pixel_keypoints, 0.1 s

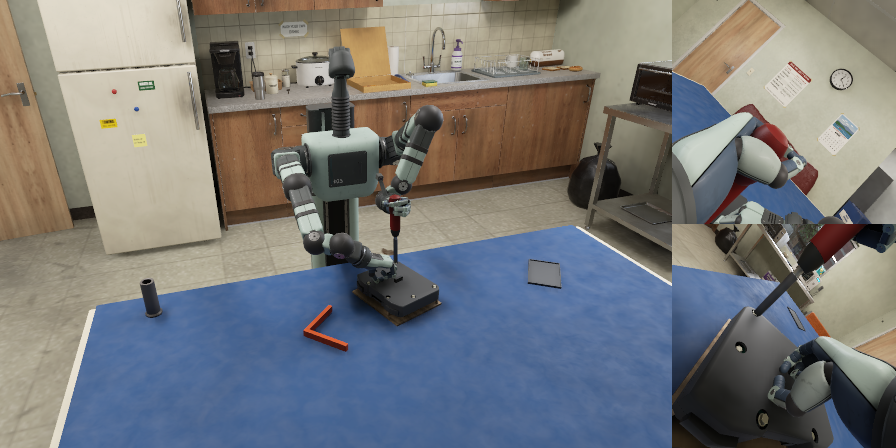R 147 167 1449, 26 84 48, 93 -35 12, 0, tips 14 30 90, 16 49 92, 5 37 62, -8 34 55. L 158 -50 1412, -50 19 -84, -86 -7 50, 0, tips 19 -22 102, 17 -28 98, 5 -40 71, -9 -37 67. Base. Camera 1615, -3 -90 -44

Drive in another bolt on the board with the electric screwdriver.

R540534501544587501553581501t501499501i500500500m500500499r500500500 L570465501550474503558475500t497478494i505519484m501503490r501503488 B500500500
